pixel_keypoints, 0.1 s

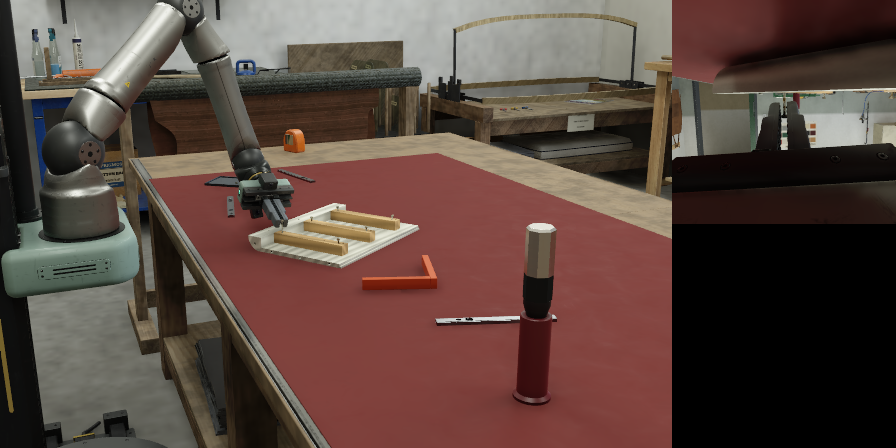R -117 -7 1637, 38 60 -71, 90 -7 42, 6. Base. Camera 496, -2 -96 -28

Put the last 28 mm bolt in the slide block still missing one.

R426448501439497502448496500 B500500500
